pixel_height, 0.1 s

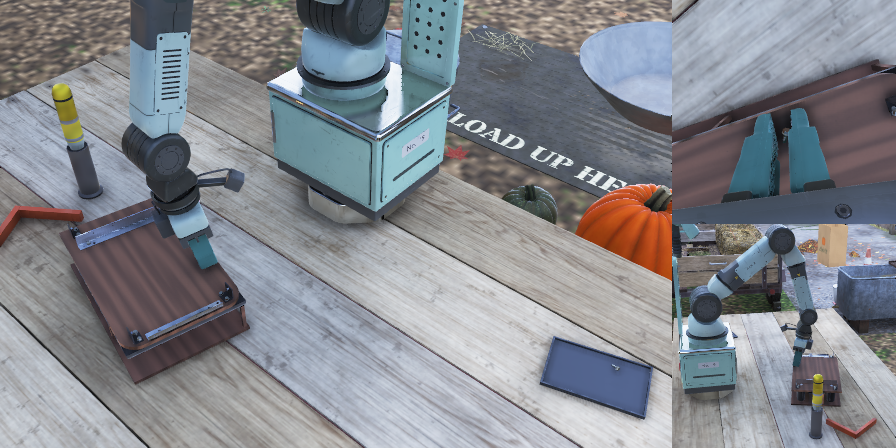R -219 782 825, 16 98 9, 40 2 -91, 14. Camera 871, -1 66 75, 100 1 0

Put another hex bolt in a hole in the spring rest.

R197255090495514513500
